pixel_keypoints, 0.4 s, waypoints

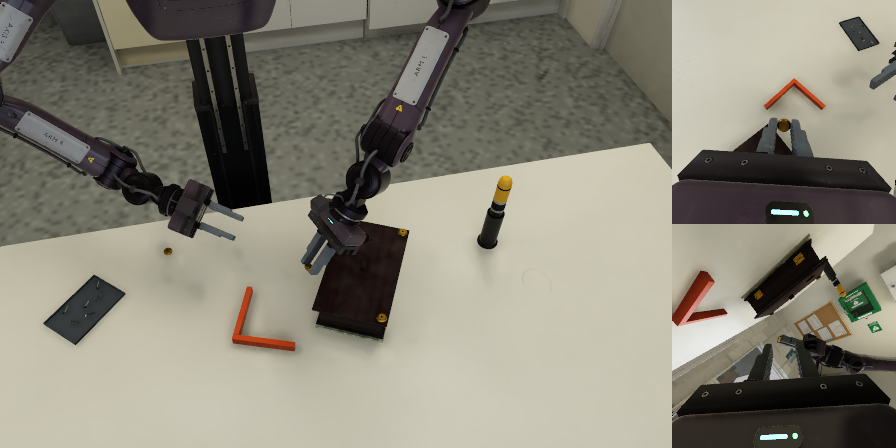R -212 5 1207, 92 38 -7, 39 -92 10, 32. L -47 77 1132, -50 76 41, -53 -64 55, 19. Base. Camera 1100, -1 -64 -77

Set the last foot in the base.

R334462510377517503389491526 L485540485479592515484603524 B500500500
